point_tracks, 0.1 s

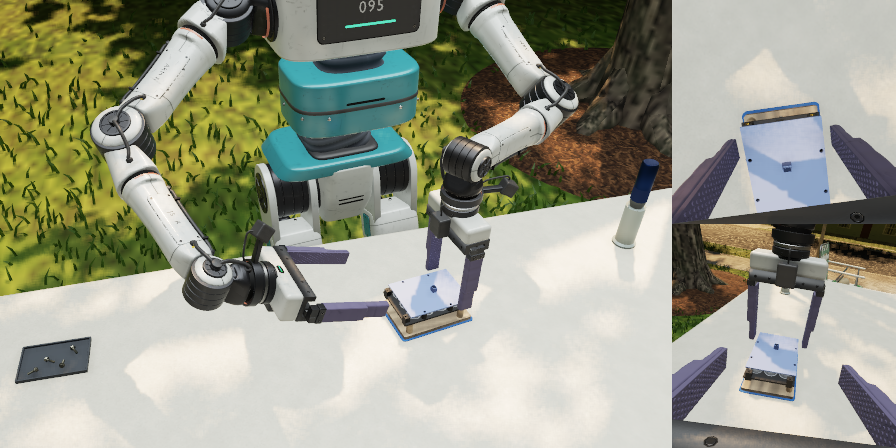R 38 94 1023, 85 4 53, 43 54 -72, 128. L 204 106 1144, -1 81 59, 38 55 -74, 104. Base. Camera 831, 0 -80 -60
0: (293.3, 281.3, 0.959)
1: (338.6, 254.6, 1.076)
2: (380.0, 309.9, 0.970)
10: (455.1, 228.5, 1.073)
11: (465.4, 303.3, 1.098)
12: (430.3, 260.9, 1.190)
base: (0.000, 0.000, 0.000)

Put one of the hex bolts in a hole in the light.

0: (293.3, 281.3, 0.959)
1: (338.5, 254.6, 1.077)
2: (379.9, 309.9, 0.970)
10: (449.0, 227.5, 1.065)
11: (453.4, 295.5, 1.105)
12: (429.7, 266.6, 1.168)
